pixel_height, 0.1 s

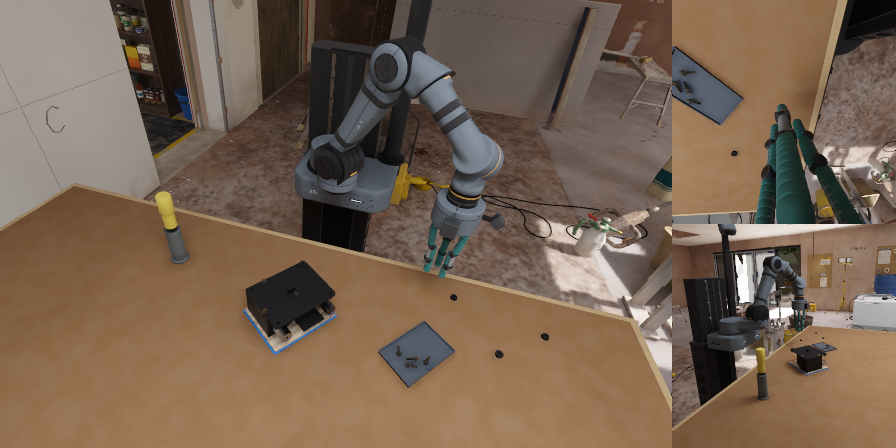R 289 598 599, -1 100 0, -53 0 85, 28. Base. Camera 704, 5 63 78, 100 -8 0

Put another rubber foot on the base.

R452274083500509499500 B500500500
